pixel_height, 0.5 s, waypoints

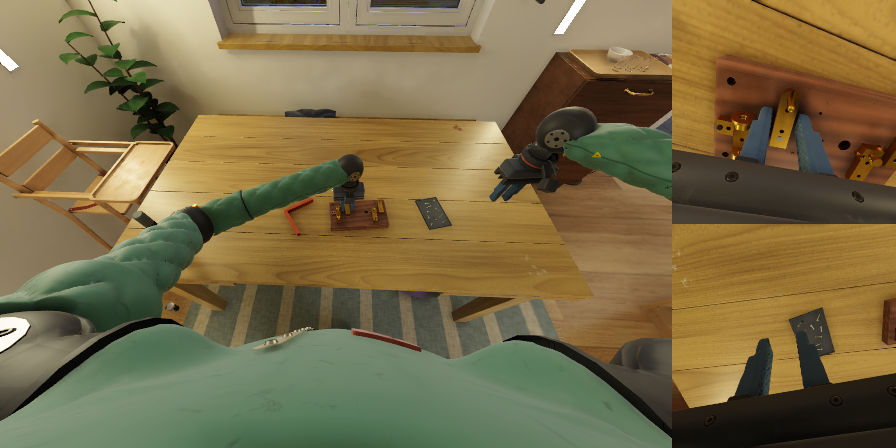R 465 494 409, -1 100 0, -100 -1 -6, 26. L 43 718 538, 0 100 0, 100 0 7, 26. Camera 763, 0 84 54, 100 0 0

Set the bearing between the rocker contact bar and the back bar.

R500195269500500499500 L342199089502500499500
